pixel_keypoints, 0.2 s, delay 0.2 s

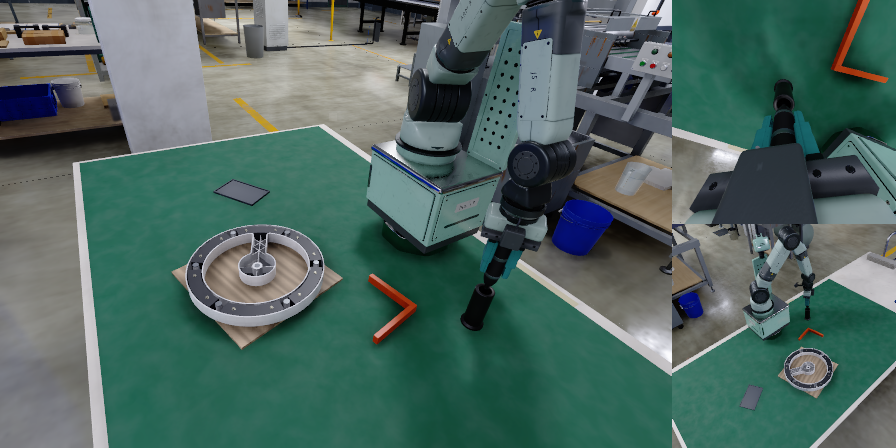R 307 82 701, -6 80 59, -92 -28 28, 29. Camera 616, 6 -81 -58

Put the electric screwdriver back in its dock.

R675502522660577526648572514
